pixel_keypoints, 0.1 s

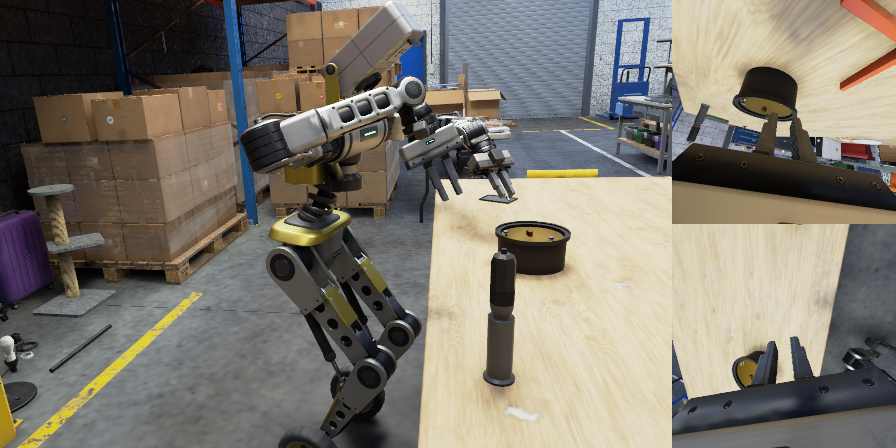R 226 -63 987, 43 90 7, -90 43 2, 19. L 453 -85 1335, 28 84 -47, 94 -14 30, 19. Base. Camera 467, -6 -96 -28

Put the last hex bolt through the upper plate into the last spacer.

R587368500 L646396519673447536664451530 B500500500
